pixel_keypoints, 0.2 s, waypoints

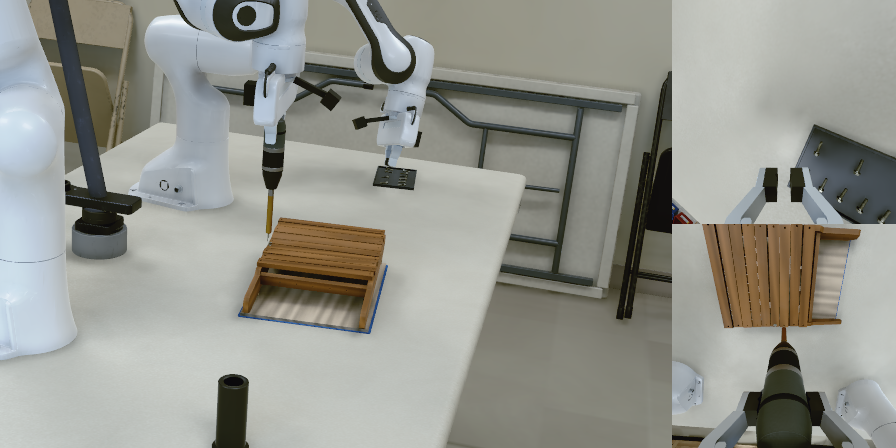R -105 -156 1803, -7 94 34, -14 33 -93, 37. L 126 -145 2445, -24 97 0, -23 -6 97, 10. Camera 751, 8 -94 -34

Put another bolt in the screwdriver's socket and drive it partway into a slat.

R442256500439359491437363509 L564328513554402520555404520
